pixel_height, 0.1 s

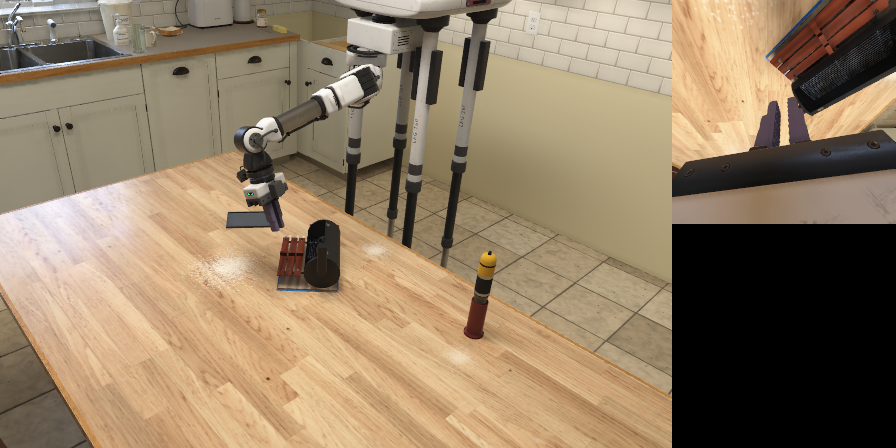R -123 715 1231, 29 94 -17, 51 0 86, 11. Base. Camera 891, 2 50 87, 100 -4 0

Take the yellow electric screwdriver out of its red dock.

R276213209500500500500
